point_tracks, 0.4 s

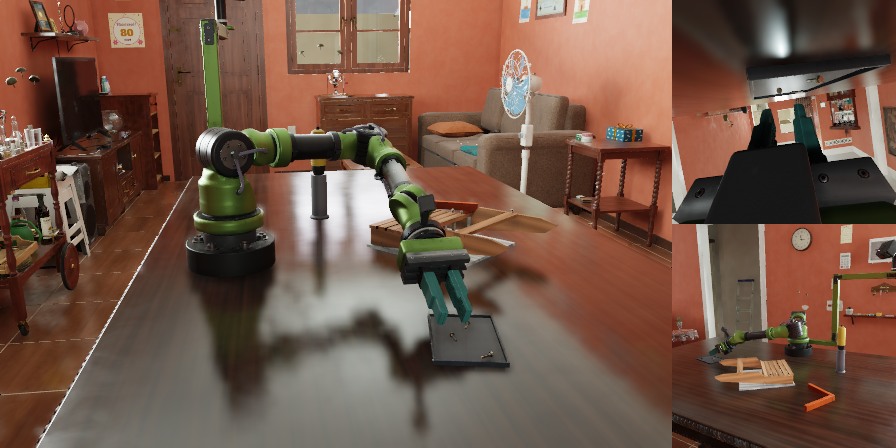R 162 121 833, 18 68 -71, 98 -6 19, 24. Camera 382, -2 -96 -27
0: (426.8, 248.4, 0.918)
1: (436.6, 311.3, 0.829)
2: (466.4, 308.6, 0.837)

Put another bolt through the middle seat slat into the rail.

0: (425.7, 259.2, 0.923)
1: (439.2, 322.1, 0.835)
2: (461.7, 319.9, 0.841)
